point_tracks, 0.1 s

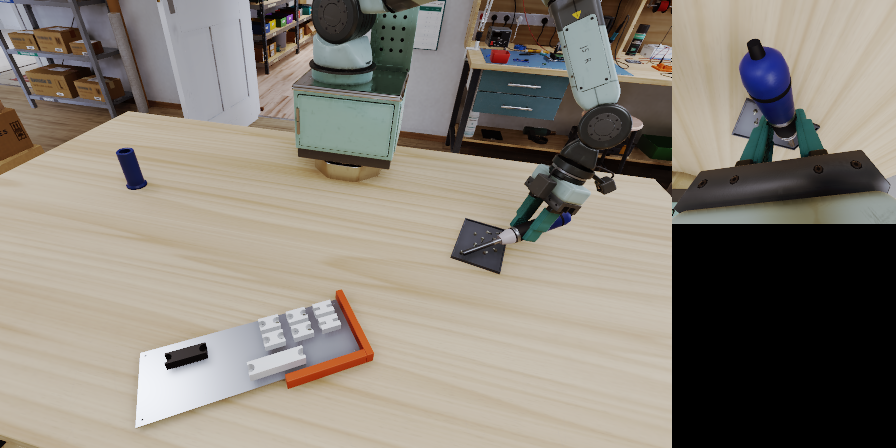R 383 10 713, -31 79 53, 21 61 -77, 32. Camera 1247, 3 -79 -61
0: (563.2, 177.2, 0.649)
1: (516.4, 220.2, 0.733)
2: (532.5, 236.2, 0.693)

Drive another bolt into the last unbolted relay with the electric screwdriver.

0: (559.5, 177.8, 0.647)
1: (518.5, 225.7, 0.720)
2: (524.7, 231.9, 0.704)
